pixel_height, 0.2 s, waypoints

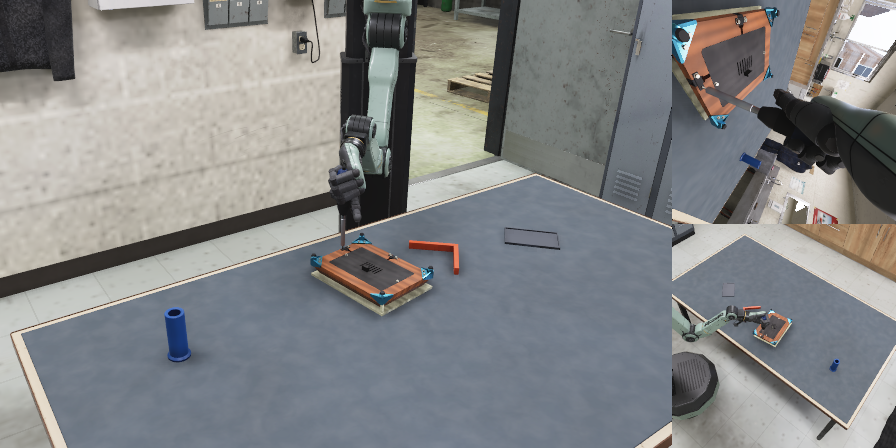R -27 644 1432, -76 38 -52, 59 7 -81, 0, tips 81 114 94, 28 40 87, 7 37 71, -16 37 60. Base. Camera 836, 0 44 90, 100 -1 0

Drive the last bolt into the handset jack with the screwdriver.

R321200192500500499500t498500501i500501493m500504498r500502498 B500500500
